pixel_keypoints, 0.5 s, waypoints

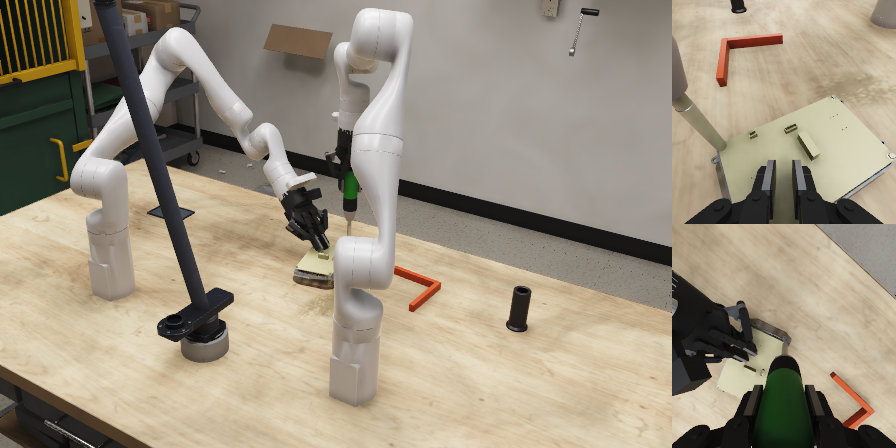R 37 -103 1762, -3 89 45, 99 -2 12, 35. L -42 44 1822, 50 85 -18, -73 30 -62, 14. Camera 917, 2 -89 -45

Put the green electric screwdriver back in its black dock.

R516361497505430497524430497 L460470502479531503486527501
